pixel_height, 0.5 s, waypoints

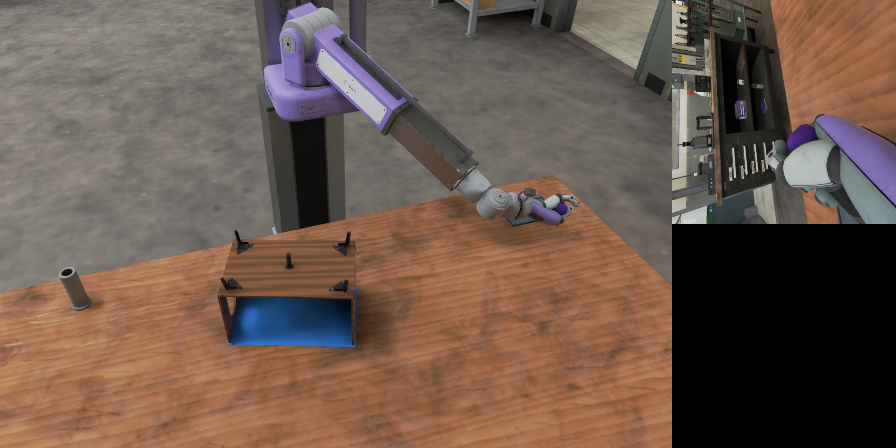R 605 920 1194, 79 -21 58, 54 68 -49, 0, tips 36 65 102, 19 31 74, 6 29 74, -8 26 69, -20 27 69. Base. Camera 1031, -2 64 77, 100 3 0

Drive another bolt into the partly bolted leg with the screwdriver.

R569196111500500500500t498504498i500499491m500500499r500503485l503500483 B500500500
